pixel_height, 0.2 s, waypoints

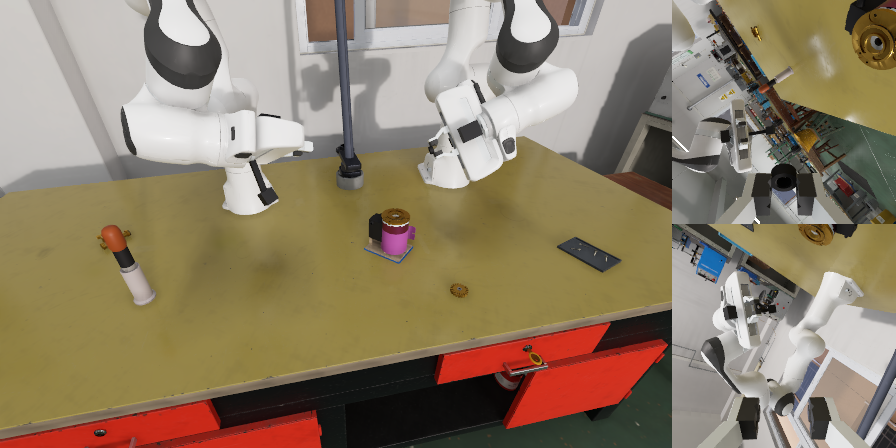R -78 232 600, 85 30 43, -52 46 72, 32. L 210 274 687, -92 39 -7, 38 80 -46, 16. Camera 563, -2 56 83, 100 4 0

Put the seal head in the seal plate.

R316134346505519484497 L424129329496494526484
